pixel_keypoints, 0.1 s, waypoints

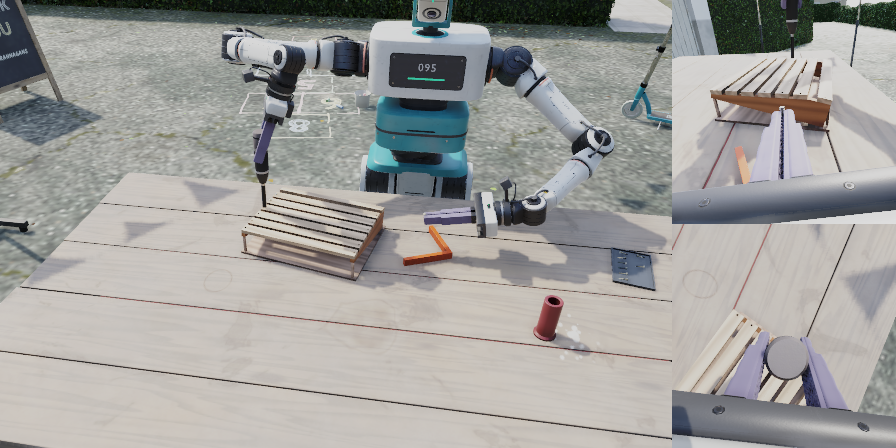R -199 -181 1407, -35 80 49, -11 -56 82, 36. L 240 -14 1411, -98 7 21, 11 -64 76, 2. Base. Camera 875, 0 -83 -56

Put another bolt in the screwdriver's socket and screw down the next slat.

R436335503423403507423392498 L629487502583486499582491502 B500500500
